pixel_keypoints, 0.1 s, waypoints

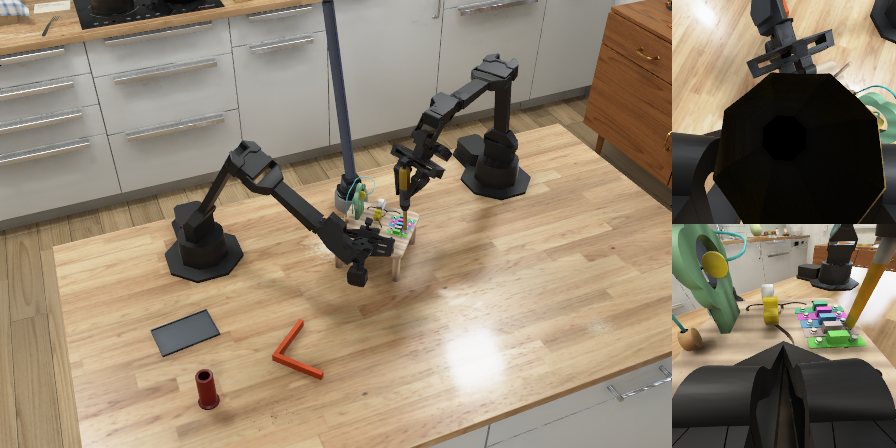R 104 21 1890, 34 -24 91, 93 19 -30, 0. L 173 -78 1812, -32 88 34, -66 -47 58, 28. Camera 1310, -1 -78 -63

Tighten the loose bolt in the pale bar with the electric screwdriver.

R525527500534509500541511500 L584389501561447499572457502
